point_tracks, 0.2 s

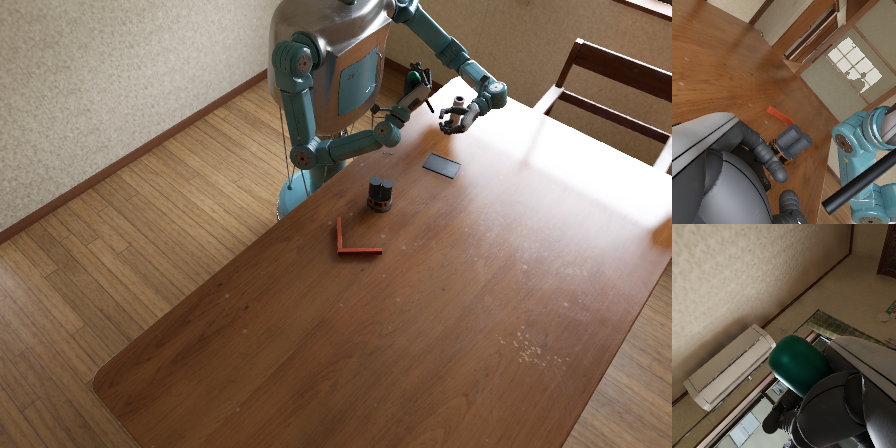R 237 -472 1513, 0 -98 17, 87 -9 -48, 0, tips 10 52 118, 20 35 117, 6 40 75. L 327 -332 1653, -99 0 13, 5 -91 40, 3, tips 18 -34 106, 18 -61 108, 6 -43 74. Base. Camera 2031, 1 -61 -79
0: (416.7, 101.3, 1.492)
1: (412.2, 63.8, 1.518)
2: (418.6, 62.2, 1.508)
3: (0.010, 0.052, 0.118)
4: (0.020, 0.035, 0.117)
5: (0.006, 0.040, 0.075)
10: (474.6, 119.1, 1.637)
11: (436.3, 117.2, 1.658)
12: (436.5, 123.2, 1.648)
13: (0.018, -0.034, 0.106)
14: (0.018, -0.061, 0.108)
15: (0.006, -0.043, 0.074)
base: (0.000, 0.000, 0.000)

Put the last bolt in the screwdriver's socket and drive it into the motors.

0: (414.8, 101.9, 1.478)
1: (410.2, 64.2, 1.505)
2: (416.7, 62.5, 1.495)
3: (0.019, 0.071, 0.108)
4: (0.023, 0.022, 0.108)
5: (0.007, 0.040, 0.071)
10: (472.2, 119.1, 1.637)
11: (433.9, 119.4, 1.665)
12: (434.1, 125.0, 1.656)
13: (0.018, -0.035, 0.106)
14: (0.018, -0.059, 0.107)
